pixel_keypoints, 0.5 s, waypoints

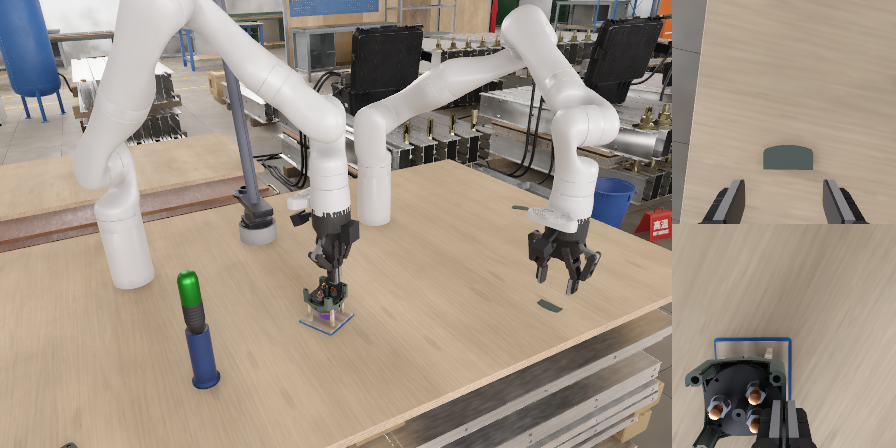R -4 95 990, 5 90 44, 59 -38 71, 2. L 441 109 988, 3 91 42, -62 -31 72, 54. Camera 605, -3 -90 -43

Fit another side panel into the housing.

R494486498492573493502560504 L723521517697588516731611516
